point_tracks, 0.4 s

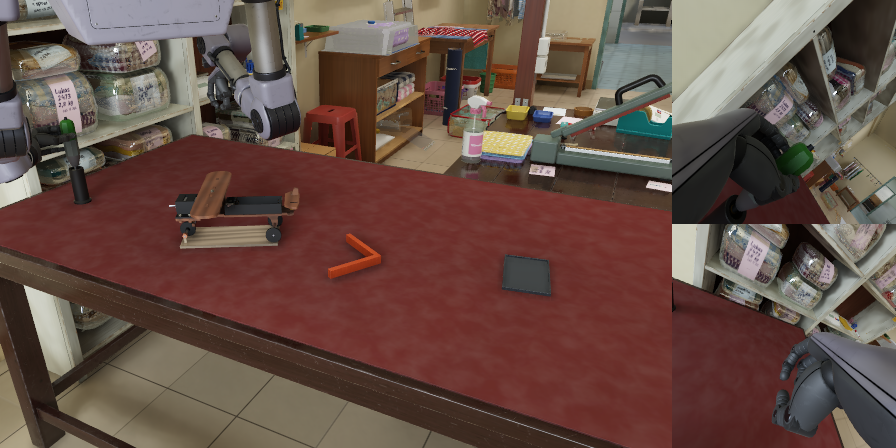R -321 -321 1592, 1 90 43, -54 -35 76, 5, tips 16 32 108, 22 60 110, 5 44 74, -11 40 66, -27 38 60. L -726 -244 1534, 67 -29 68, 74 36 -57, 27, tips 15 -25 124, 22 -67 125, 5 -67 125, -13 -67 122, -31 -62 110. Base. Camera 1391, -1 -90 -43
0: (216.2, 64.4, 1.541)
1: (222.1, 109.1, 1.583)
2: (218.7, 107.3, 1.602)
3: (0.016, 0.032, 0.108)
4: (0.022, 0.060, 0.110)
5: (0.005, 0.044, 0.074)
6: (-0.011, 0.040, 0.066)
7: (-0.027, 0.038, 0.060)
10: (19.0, 141.0, 1.452)
11: (69.9, 135.0, 1.521)
12: (61.8, 130.4, 1.548)
13: (0.015, -0.025, 0.124)
14: (0.022, -0.067, 0.125)
15: (0.005, -0.067, 0.125)
16: (-0.013, -0.067, 0.122)
17: (-0.031, -0.062, 0.110)
base: (0.000, 0.000, 0.000)

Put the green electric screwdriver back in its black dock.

0: (216.0, 64.3, 1.541)
1: (222.0, 109.0, 1.583)
2: (218.5, 107.2, 1.602)
5: (0.005, 0.044, 0.073)
6: (-0.011, 0.040, 0.065)
10: (19.1, 142.2, 1.454)
11: (68.6, 135.6, 1.527)
12: (63.1, 132.6, 1.546)
13: (0.020, -0.058, 0.112)
14: (0.021, -0.048, 0.119)
15: (0.005, -0.057, 0.122)
16: (-0.015, -0.064, 0.121)
17: (-0.032, -0.062, 0.110)
